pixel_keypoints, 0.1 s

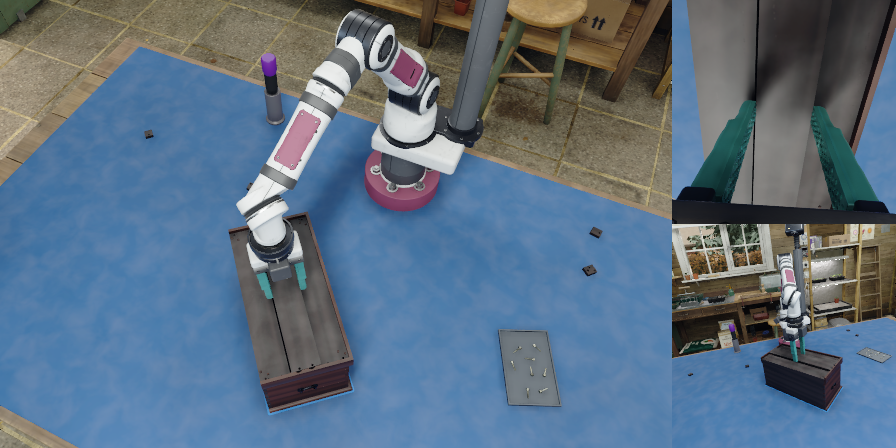R -89 110 1022, 6 55 83, 96 -26 10, 49. Camera 1068, 0 -57 -82

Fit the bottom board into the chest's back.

R439542503432600503464586502
